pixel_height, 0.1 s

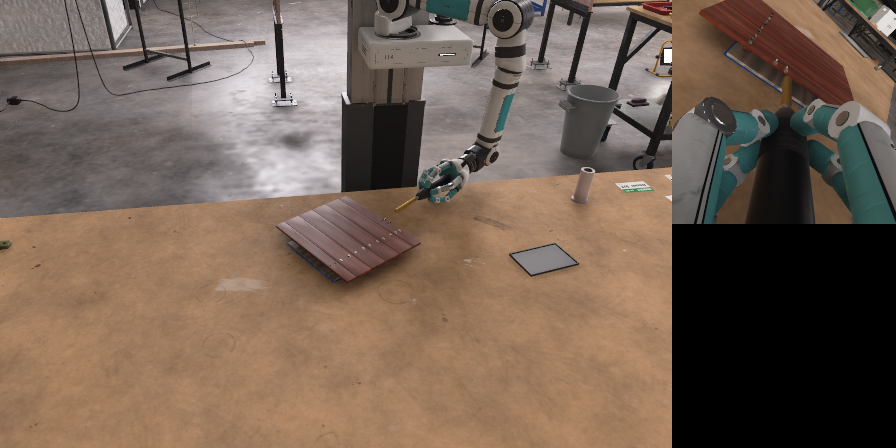R 273 798 1355, -77 20 -61, -54 30 79, 27, tips 0 -21 146, 20 -6 146, 12 18 146, -13 18 147, -20 -6 146. Base. Camera 864, 0 56 83, 100 0 0

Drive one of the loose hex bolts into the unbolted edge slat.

R425192063500500500485t500522487i468512476m479472475r521471475l531513477 B500500500
